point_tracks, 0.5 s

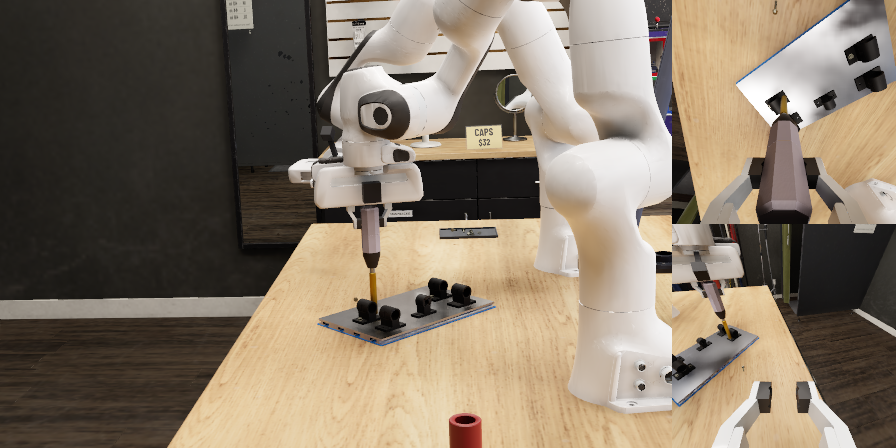R -29 -92 2204, -34 40 -85, -93 -3 36, 21. L 63 -5 1849, 6 97 23, 99 -8 11, 33. Camera 600, -5 -97 -22
0: (339.8, 162.7, 2.306)
1: (330.5, 181.7, 2.196)
2: (313.3, 181.5, 2.211)
10: (365.6, 156.6, 1.822)
11: (382.7, 219.0, 1.852)
12: (354.8, 221.3, 1.846)

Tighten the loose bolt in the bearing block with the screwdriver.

0: (339.8, 162.6, 2.306)
1: (330.5, 181.7, 2.196)
2: (313.3, 181.5, 2.211)
10: (366.3, 159.6, 1.823)
11: (380.5, 222.2, 1.852)
12: (357.9, 224.0, 1.848)
